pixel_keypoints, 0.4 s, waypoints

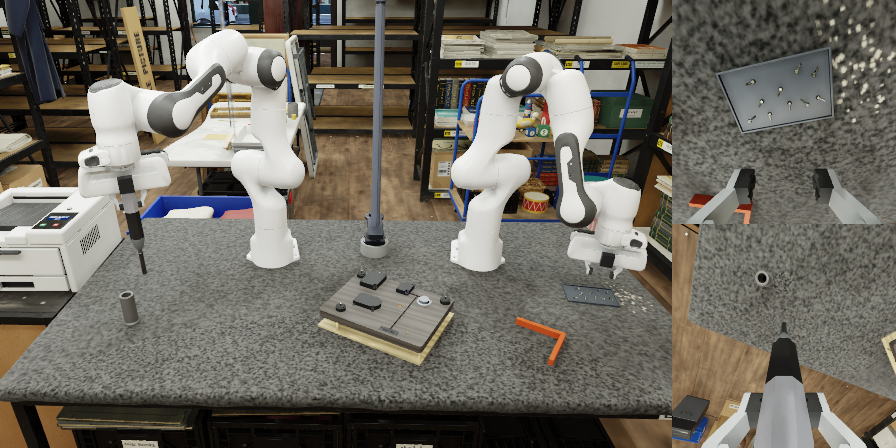R -496 -50 1198, 1 90 44, 92 -18 35, 32. L 783 143 1467, -1 90 43, 92 18 -36, 47. Camera 879, 0 -90 -44

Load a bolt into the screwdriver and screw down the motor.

R285396499285470501304465498 L769542527772597526748591525
